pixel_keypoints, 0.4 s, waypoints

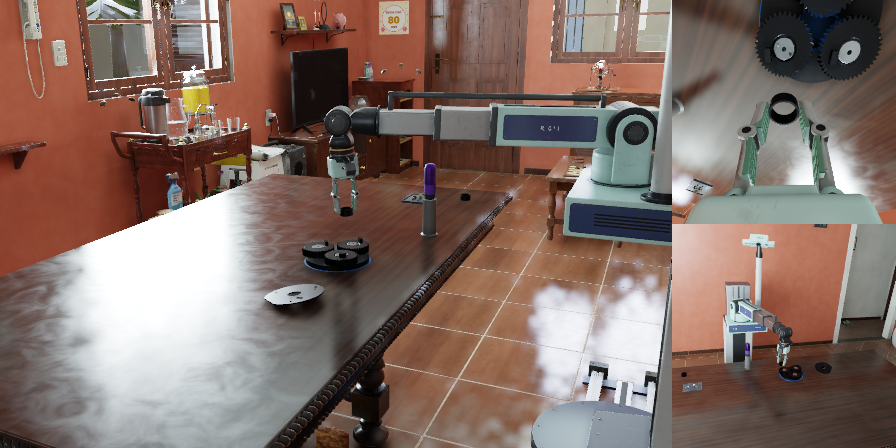R 26 -48 1794, 8 95 30, -97 14 -21, 33. Base. Camera 578, -2 -96 -28

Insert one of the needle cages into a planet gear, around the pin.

R499433435510501436493505436
